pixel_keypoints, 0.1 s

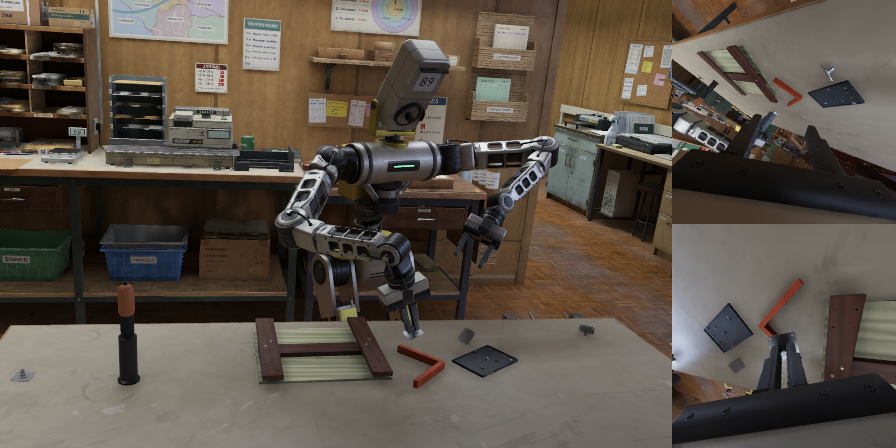R 180 242 1501, 24 88 40, -92 34 -21, 9. L 367 92 1738, -52 73 -44, 85 44 -28, 61. Base. Camera 1515, 6 -96 -28

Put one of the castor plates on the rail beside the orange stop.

R559599487567667481558670482 L648488508650552522620534511 B500500500
